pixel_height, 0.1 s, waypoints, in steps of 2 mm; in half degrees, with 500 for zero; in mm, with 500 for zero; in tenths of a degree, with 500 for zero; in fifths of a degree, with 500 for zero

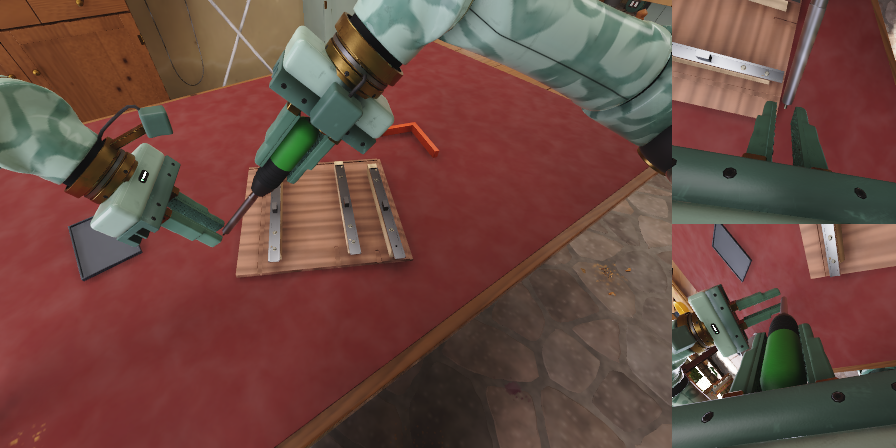R -62 207 263, -64 77 -8, 77 64 1, 30. L -171 313 249, 56 82 7, 14 -1 -99, 16. Base. Head -8 50. Camera 1202, 0 77 64, 100 0 0

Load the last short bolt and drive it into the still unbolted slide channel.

R282159499500500501490 L205226449500500501500 B500500500 E501500
